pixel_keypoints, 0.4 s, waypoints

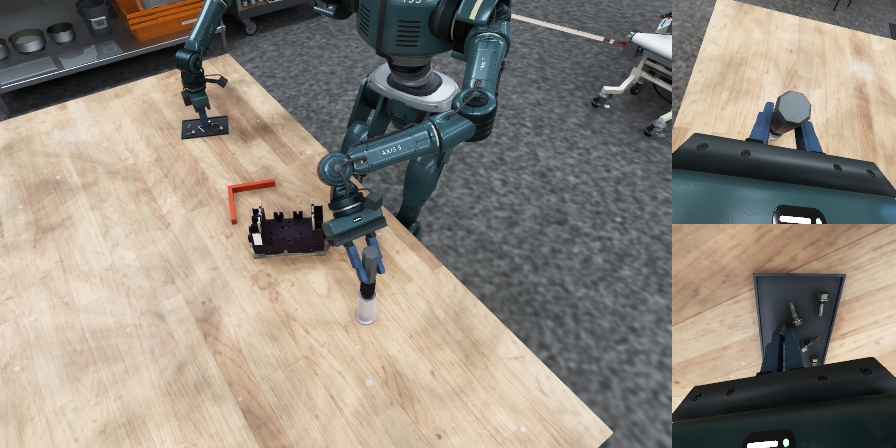R -427 -334 1479, 0 66 75, 41 68 -60, 5. L 67 92 882, 34 94 10, -88 35 -32, 29. Base. Camera 1654, 0 -67 -75

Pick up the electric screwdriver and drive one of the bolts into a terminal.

R360296499368342497369347501 L513482498529571504538565493 B500500500
